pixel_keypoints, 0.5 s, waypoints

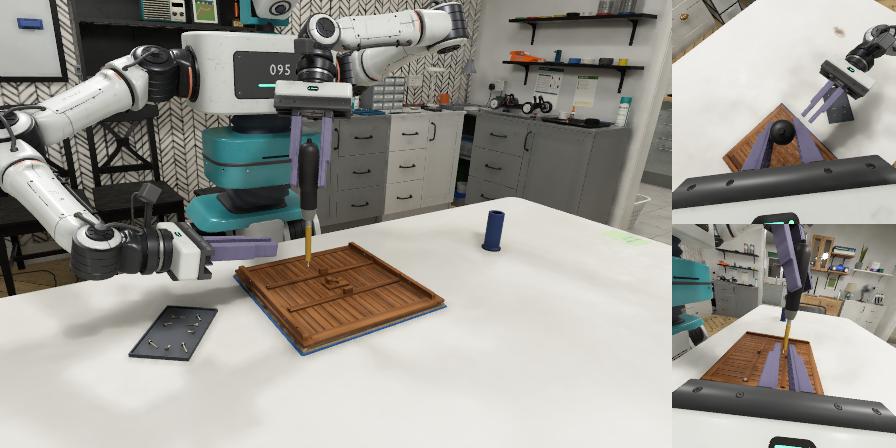R -118 39 778, 80 0 60, 57 31 -76, 14. L -47 -73 769, -6 99 -14, -100 -5 5, 34. Base. Camera 457, 3 -94 -35

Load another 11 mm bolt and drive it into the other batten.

R351536486418526487427537487 L457384489446488487458488489 B500500500
